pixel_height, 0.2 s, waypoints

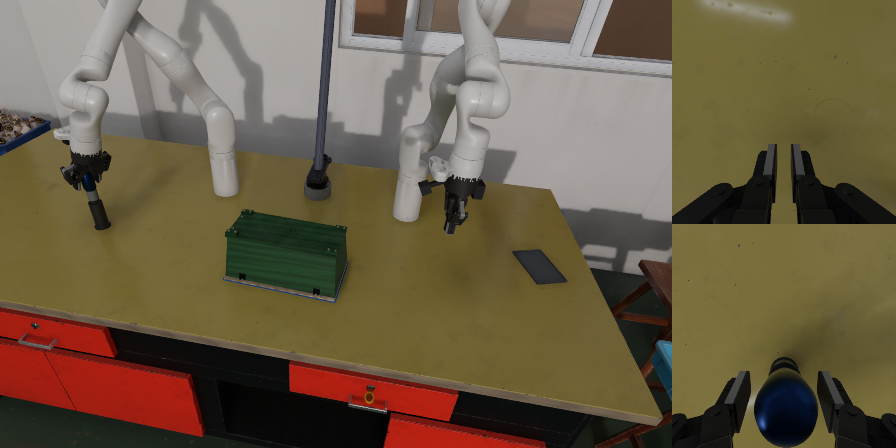R -708 642 1083, -36 90 24, 55 0 83, 54. L 310 577 836, 0 100 0, 0 0 100, 11. Camera 809, 3 58 82, 100 -5 0

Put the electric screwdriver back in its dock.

R087180166499499500501 L450223232
